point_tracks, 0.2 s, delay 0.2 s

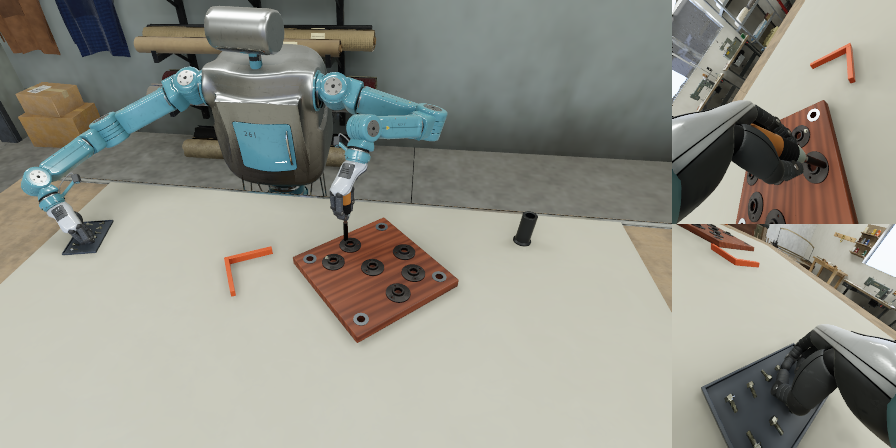R -726 50 1235, 32 66 68, 51 48 -72, 0, tips 18 39 104, 19 54 105, 7 43 67. L 24 -30 1084, 10 80 59, 51 -55 66, 21, tips 16 -22 125, 25 -59 126, 6 -57 126. Base. Camera 1550, -3 -78 -63
0: (61.7, 212.6, 1.154)
1: (92.3, 238.1, 1.242)
2: (92.9, 241.5, 1.228)
3: (0.018, 0.039, 0.104)
4: (0.019, 0.054, 0.105)
5: (0.007, 0.043, 0.067)
10: (339.8, 171.8, 1.013)
11: (347.8, 207.4, 1.098)
12: (340.1, 215.8, 1.071)
13: (0.016, -0.022, 0.125)
14: (0.025, -0.059, 0.126)
15: (0.006, -0.057, 0.126)
base: (0.000, 0.000, 0.000)

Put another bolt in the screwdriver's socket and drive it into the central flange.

0: (61.9, 213.1, 1.155)
1: (92.5, 238.6, 1.243)
2: (93.1, 242.0, 1.229)
3: (0.018, 0.042, 0.104)
4: (0.020, 0.051, 0.106)
5: (0.007, 0.044, 0.063)
10: (339.7, 172.2, 1.013)
11: (346.2, 209.2, 1.093)
12: (341.3, 214.5, 1.076)
13: (0.019, -0.038, 0.121)
14: (0.023, -0.051, 0.124)
15: (0.006, -0.054, 0.125)
